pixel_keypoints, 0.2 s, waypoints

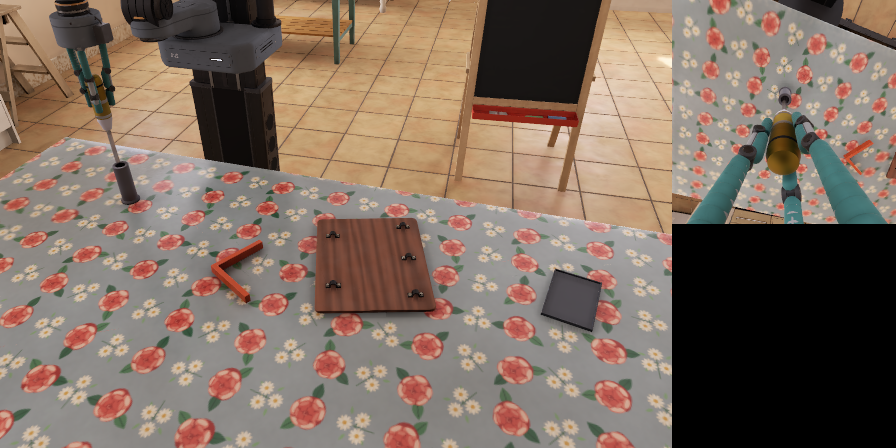R -550 -283 1196, 0 81 59, 73 -40 55, 36. Base. Camera 766, -1 -80 -60

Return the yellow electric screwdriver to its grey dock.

R252249508263327516270324499
